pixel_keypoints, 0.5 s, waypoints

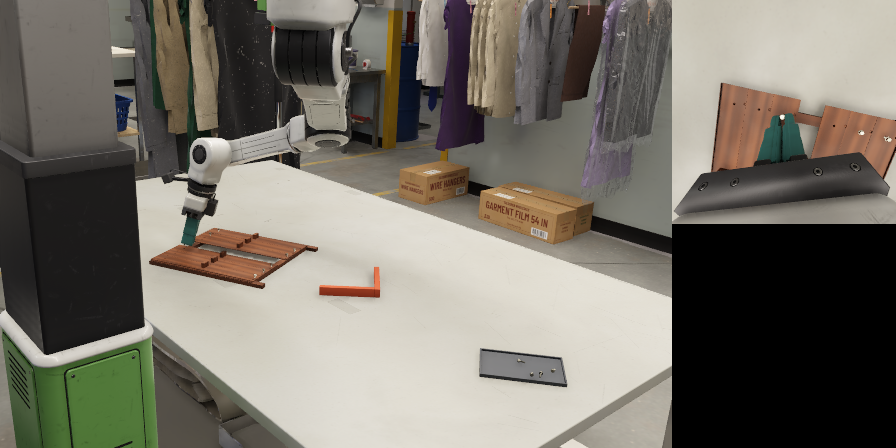R -364 36 1777, -29 91 31, 5 -31 95, 6. Base. Camera 644, 3 -95 -32

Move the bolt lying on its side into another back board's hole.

R364457501351525503353522499 B500500500
